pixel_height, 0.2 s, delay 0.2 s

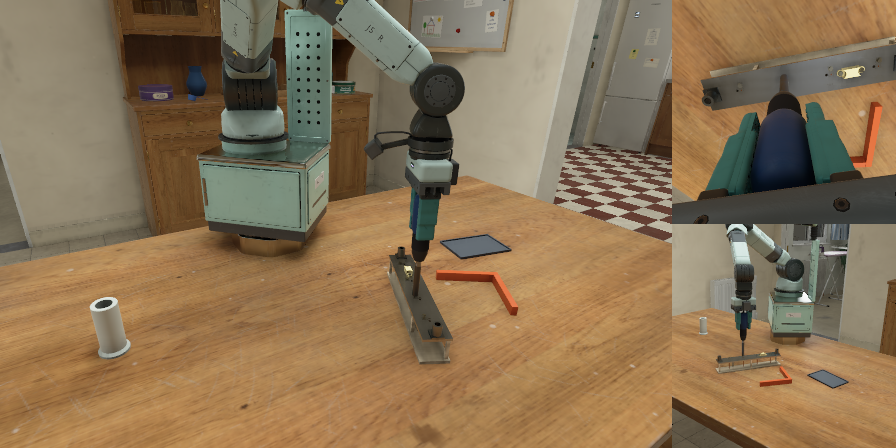R 149 283 643, 0 100 0, -7 0 100, 36. Camera 472, 1 40 92, 100 -2 0

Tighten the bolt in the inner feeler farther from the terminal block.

R420227187500500500465
